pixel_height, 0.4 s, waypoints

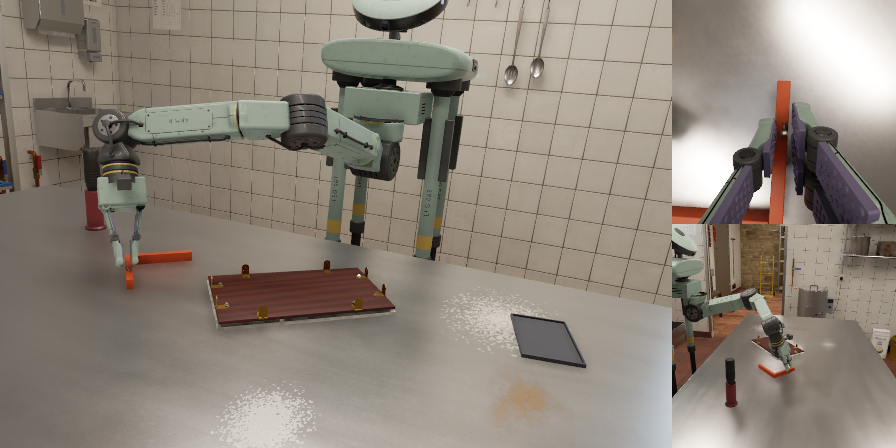R -368 356 877, 20 90 -40, -90 0 -44, 12. Base. Camera 403, 2 29 96, 100 -8 0

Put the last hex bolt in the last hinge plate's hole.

R126257040448500474500 B500500500
